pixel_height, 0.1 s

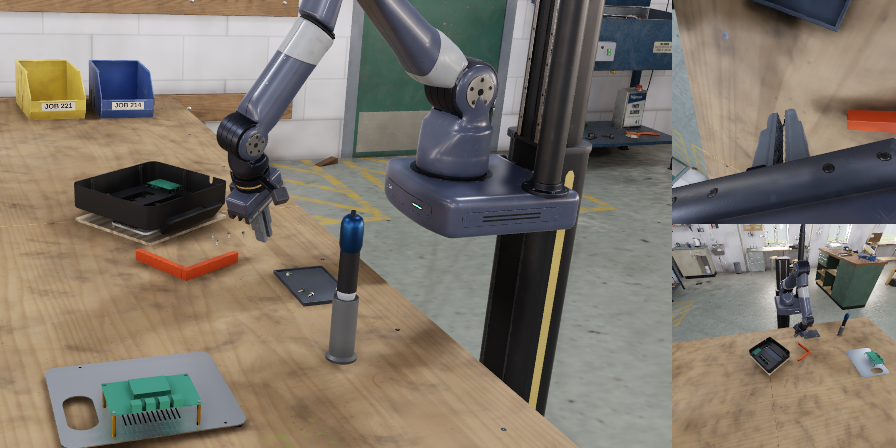R -89 616 1662, 18 91 37, -49 41 -77, 6. Base. Camera 664, 3 33 94, 100 -8 0

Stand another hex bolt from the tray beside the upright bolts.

R252228047497522521498 B500500500
